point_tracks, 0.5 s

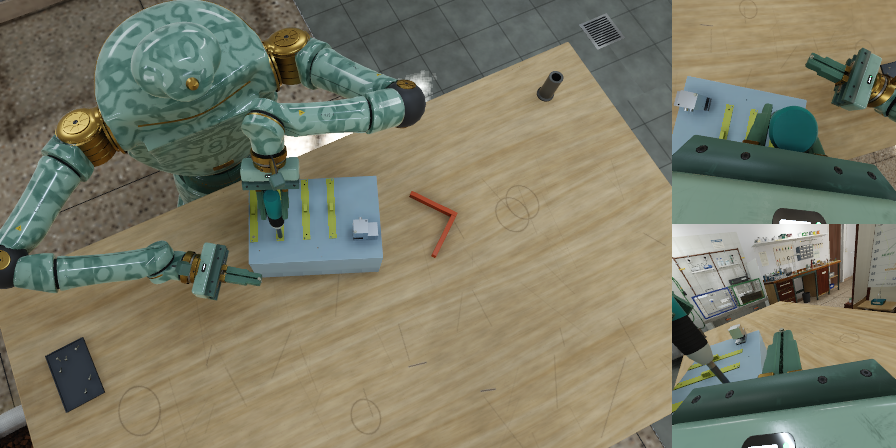R -170 117 1181, 98 17 -3, -17 94 -31, 2. L -127 -24 1157, 1 78 62, -100 3 -2, 33. Base. Camera 1384, 0 -32 -95
0: (198.9, 268.4, 1.185)
1: (255.7, 273.3, 1.185)
2: (253.4, 283.3, 1.178)
10: (268.8, 162.3, 1.083)
11: (260.6, 211.9, 1.157)
12: (286.2, 211.2, 1.158)
base: (0.000, 0.000, 0.000)

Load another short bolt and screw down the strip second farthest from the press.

0: (199.1, 268.3, 1.185)
1: (255.7, 273.6, 1.185)
2: (253.6, 282.7, 1.179)
10: (268.9, 161.8, 1.080)
11: (268.8, 210.8, 1.156)
12: (279.0, 210.5, 1.156)
